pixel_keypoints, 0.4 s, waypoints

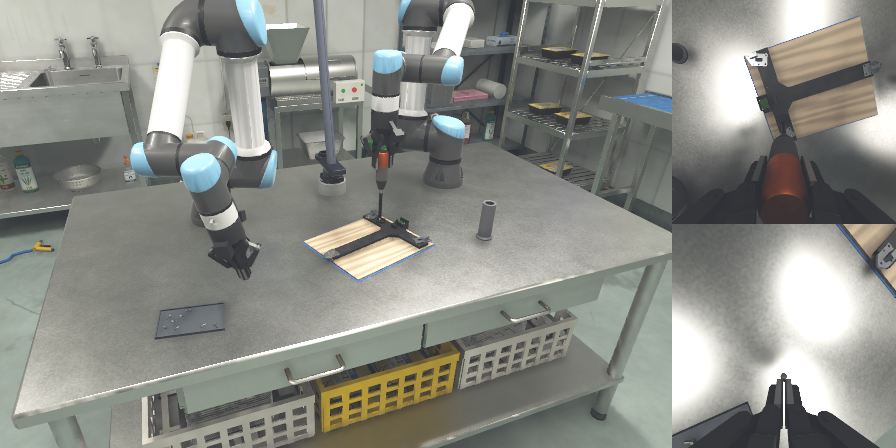R -219 109 1109, 20 78 59, 97 -9 -21, 2. L 134 -183 1356, 0 88 48, -94 17 -31, 35. Camera 700, 0 -88 -48

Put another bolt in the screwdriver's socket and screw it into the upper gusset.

R414500536435538554440538552 L547343501542405504549404497
